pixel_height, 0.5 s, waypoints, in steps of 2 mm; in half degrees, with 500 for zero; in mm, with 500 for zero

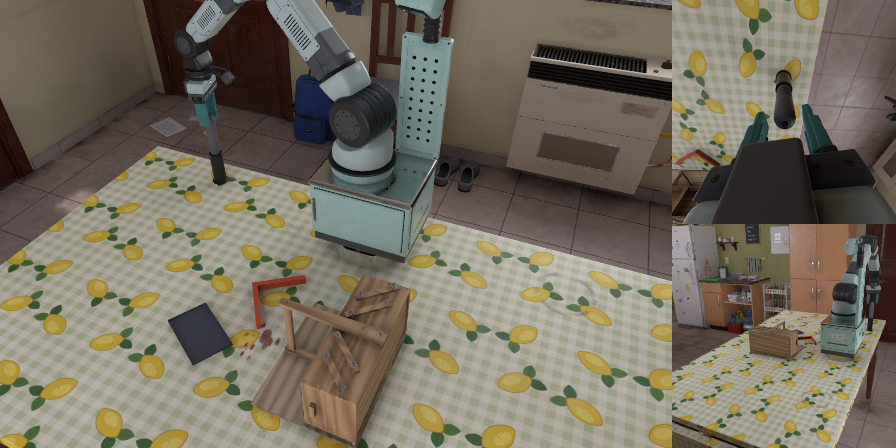R -380 752 1378, 1 100 0, 17 0 99, 50. Camera 1735, -1 64 76, 100 2 0

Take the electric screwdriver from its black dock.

R211131466500500500500
